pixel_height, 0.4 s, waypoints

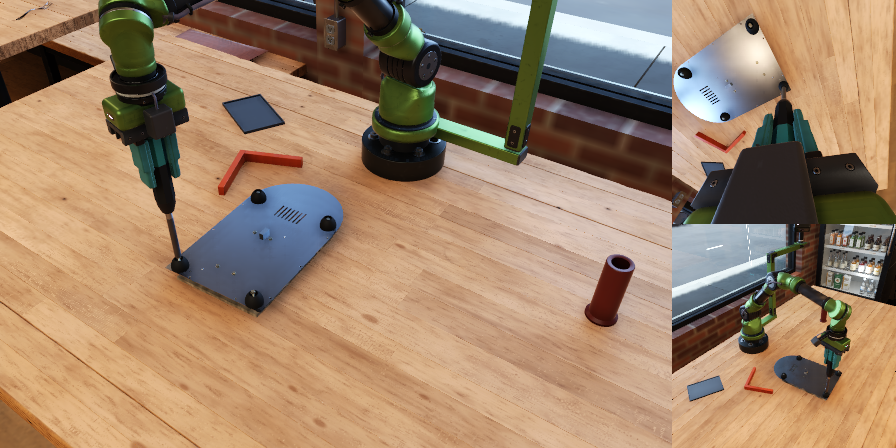R -251 509 739, 0 100 0, -75 0 -66, 28. Camera 720, 0 63 77, 100 0 0

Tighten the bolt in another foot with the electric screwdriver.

R160172211500500500473
